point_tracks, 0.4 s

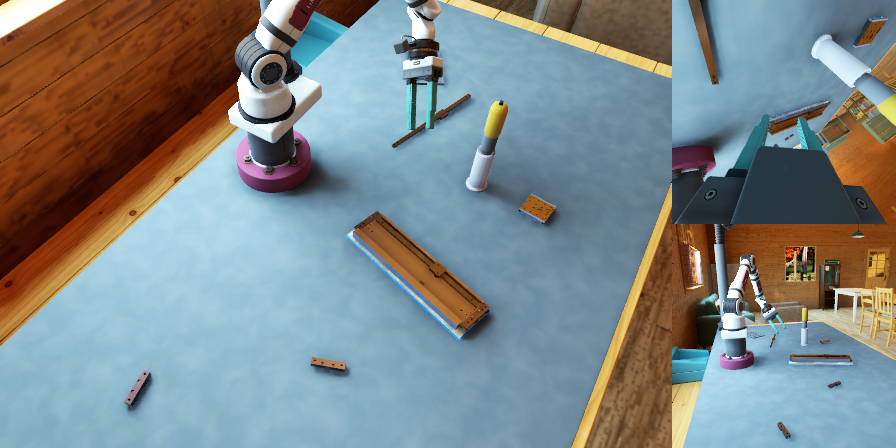R 185 -219 1212, -2 100 9, 68 8 -73, 40. Camera 946, 0 -61 -80
0: (421.5, 67.1, 1.201)
1: (409.0, 123.7, 1.234)
2: (430.8, 122.3, 1.190)

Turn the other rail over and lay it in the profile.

0: (415.2, 62.0, 1.257)
1: (412.6, 117.1, 1.267)
2: (438.2, 110.3, 1.244)
